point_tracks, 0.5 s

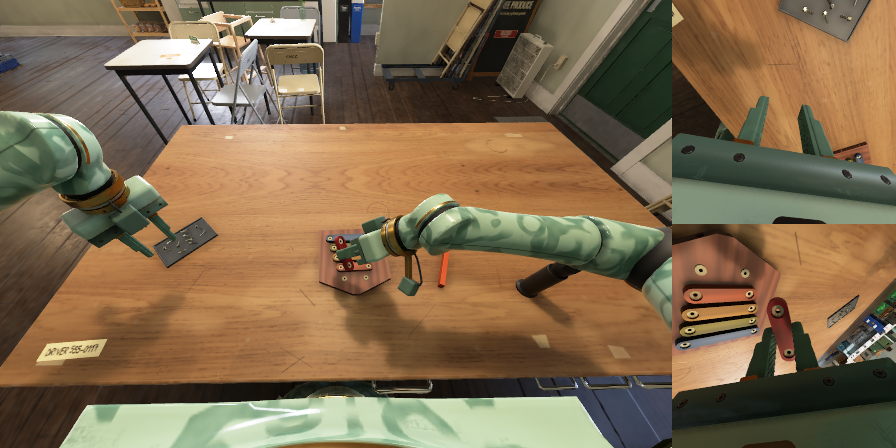R 24 61 484, -62 29 73, -71 19 -68, 20. L -346 35 434, 0 60 80, 59 -65 49, 36. Base. Camera 552, 0 -60 -80
0: (391.0, 238.2, 0.397)
1: (352.3, 248.8, 0.498)
2: (339.8, 254.0, 0.470)
10: (106.2, 198.4, 0.339)
11: (170.3, 231.5, 0.448)
12: (142.0, 251.4, 0.421)
base: (0.000, 0.000, 0.000)

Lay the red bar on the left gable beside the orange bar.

0: (378.4, 247.0, 0.398)
1: (354.3, 253.9, 0.511)
2: (346.7, 266.9, 0.493)
10: (106.8, 198.5, 0.339)
11: (170.7, 231.5, 0.449)
12: (142.4, 251.4, 0.421)
